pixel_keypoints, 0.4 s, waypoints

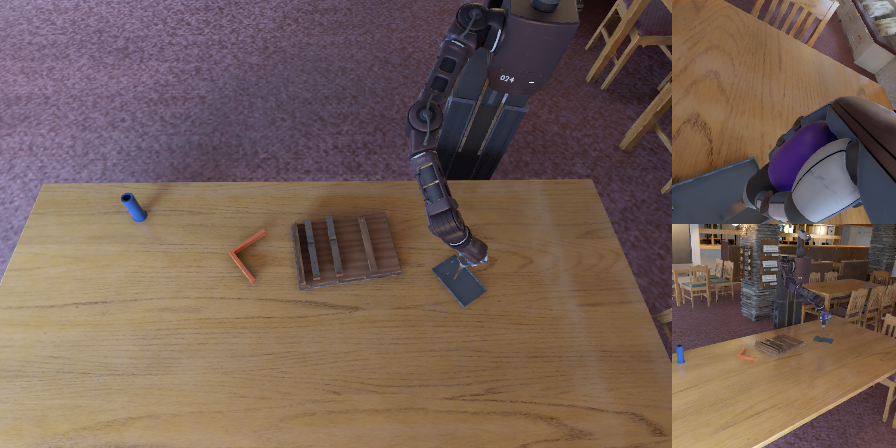R 364 85 1145, 3 40 91, 93 31 -17, 23, tips 13 21 104, 19 56 105, 5 58 105, -9 36 47, -18 35 42. Base. Camera 1180, 2 -52 -85

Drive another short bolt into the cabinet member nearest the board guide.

R639516504622537502631543505t502516495i499494499m501493497r500500500l501499501 B500500500
